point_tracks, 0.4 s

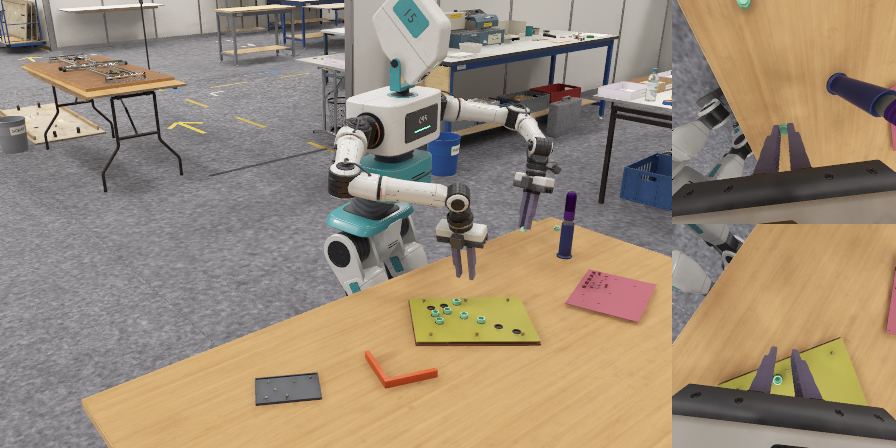R 363 138 1858, 19 80 57, 87 14 -48, 26. L 623 3 2189, -16 97 16, 54 22 -81, 14. Base. Camera 925, -2 -92 -38
0: (461.3, 238.6, 1.790)
1: (456.8, 270.8, 1.869)
2: (472.7, 273.6, 1.847)
10: (531.2, 188.2, 2.170)
11: (527.7, 225.1, 2.175)
12: (519.8, 222.8, 2.202)
base: (0.000, 0.000, 0.000)

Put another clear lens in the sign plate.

0: (463.1, 232.0, 1.812)
1: (463.5, 255.5, 1.911)
2: (480.2, 258.3, 1.885)
10: (530.5, 184.4, 2.175)
11: (522.1, 219.5, 2.159)
12: (517.0, 218.6, 2.174)
